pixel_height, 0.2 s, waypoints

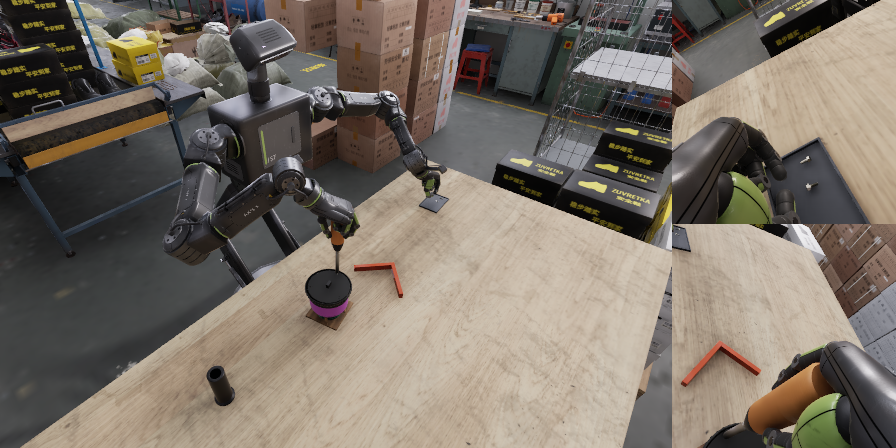R -2 617 709, 0 100 4, 99 -1 14, 27, tips 14 27 124, 24 71 125, 6 67 125, -10 43 56, -22 42 51. L 382 863 1212, 16 98 -14, -62 -1 -79, 2, tips 17 -34 106, 18 -59 108, 6 -43 74, -10 -40 66, -21 -39 59. Base. Camera 884, -1 64 77, 100 1 0

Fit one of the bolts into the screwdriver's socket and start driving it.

R336231269500500500486t501520494i499488497m500491496r500500500l501499501 L432195022500500500501t500500500i499500500m500500500r500500499l500500500 B500500500
